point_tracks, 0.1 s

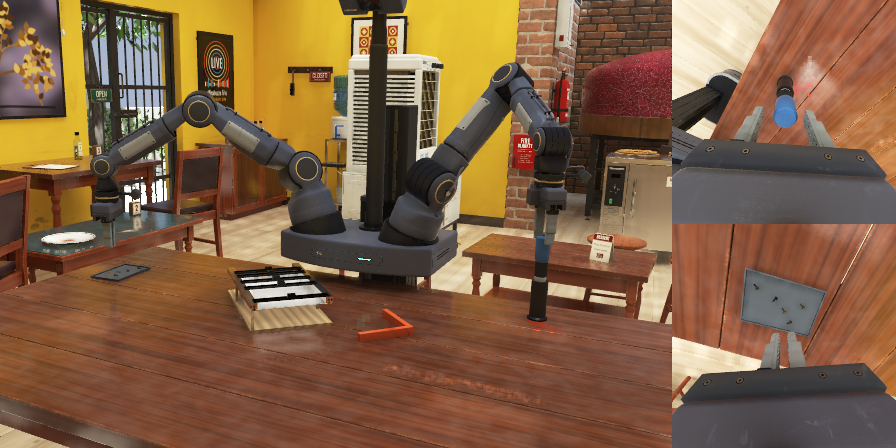R -654 53 1881, -1 98 20, -2 20 -98, 11. L 492 30 1540, -2 98 21, 7 21 -98, 58. Base. Camera 535, 2 -98 -20
0: (106.4, 200.5, 1.857)
1: (110.6, 240.3, 1.896)
2: (106.8, 242.7, 1.866)
10: (547.4, 185.3, 1.515)
11: (549.3, 239.4, 1.502)
12: (536.7, 231.9, 1.578)
base: (0.000, 0.000, 0.000)

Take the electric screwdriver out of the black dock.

0: (109.2, 201.3, 1.861)
1: (115.0, 240.7, 1.905)
2: (108.1, 243.8, 1.865)
10: (545.5, 198.2, 1.521)
11: (547.4, 252.1, 1.507)
12: (535.1, 244.2, 1.583)
